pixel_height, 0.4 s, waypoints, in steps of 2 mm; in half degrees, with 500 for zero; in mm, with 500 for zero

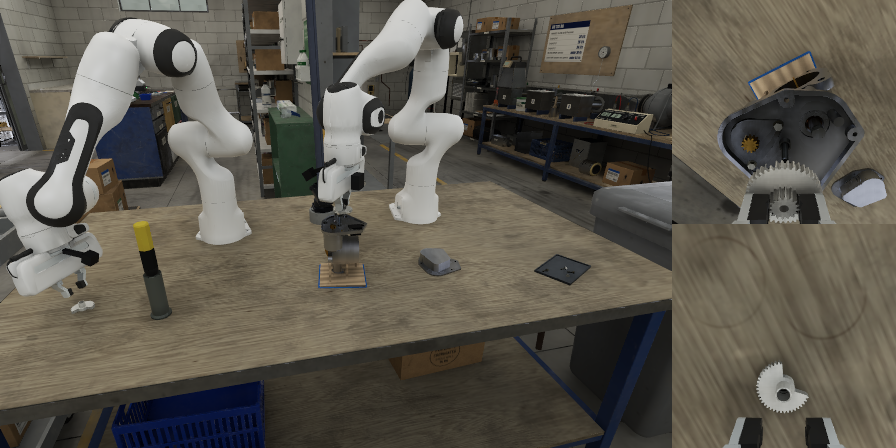R -634 501 777, 25 97 -7, -22 -2 -98, 27. L 14 339 908, 0 100 0, 42 0 91, 18. Camera 1325, 0 40 92, 100 1 0

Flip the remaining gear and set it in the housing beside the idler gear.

R073286412 L339206486500507501490
